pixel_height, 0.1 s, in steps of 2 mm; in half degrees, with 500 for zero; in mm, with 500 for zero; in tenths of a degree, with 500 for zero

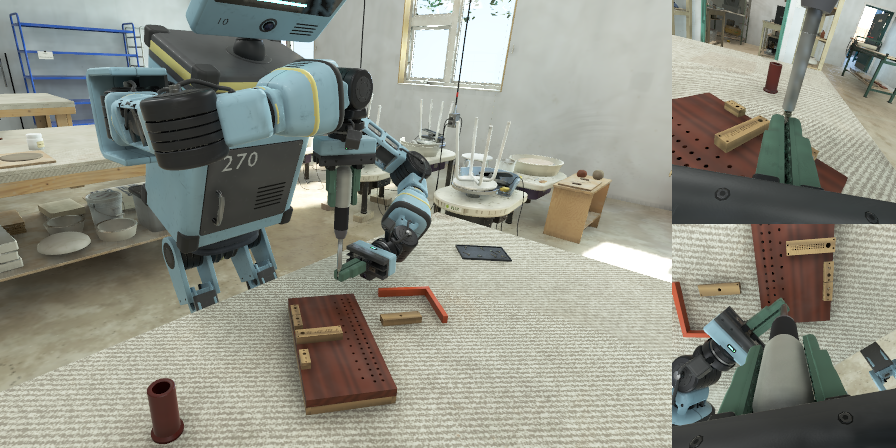R 21 251 769, 0 100 0, -93 0 -36, 35. L 27 423 777, -70 5 -71, -71 -1 70, 2. Base. Camera 1303, 1 37 93, 100 -4 0

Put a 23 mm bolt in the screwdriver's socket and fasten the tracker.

R341199525500500500466 L341273440500500500503
